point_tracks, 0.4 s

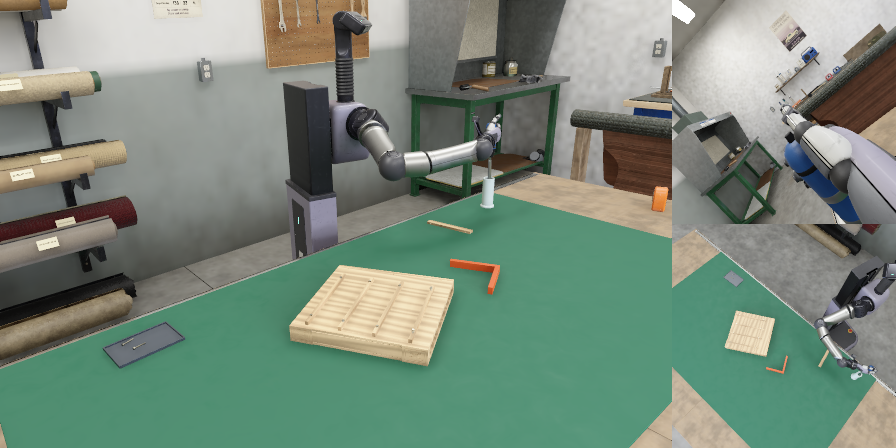R 509 -335 1820, -24 -42 88, 97 -15 19, 0, tips 56 79 67, 19 50 80, 4 44 78, -10 48 77. Base. Camera 654, -4 -93 -37
0: (499.6, 135.9, 1.715)
1: (479.2, 126.7, 1.818)
2: (484.5, 126.1, 1.822)
3: (0.056, 0.079, 0.067)
4: (0.019, 0.050, 0.080)
5: (0.004, 0.044, 0.078)
6: (-0.010, 0.048, 0.077)
base: (0.000, 0.000, 0.000)

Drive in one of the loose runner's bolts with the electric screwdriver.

0: (500.3, 124.7, 1.701)
1: (479.6, 116.2, 1.805)
2: (485.1, 115.5, 1.809)
3: (0.054, 0.081, 0.067)
4: (0.019, 0.048, 0.077)
5: (0.004, 0.043, 0.075)
6: (-0.010, 0.048, 0.075)
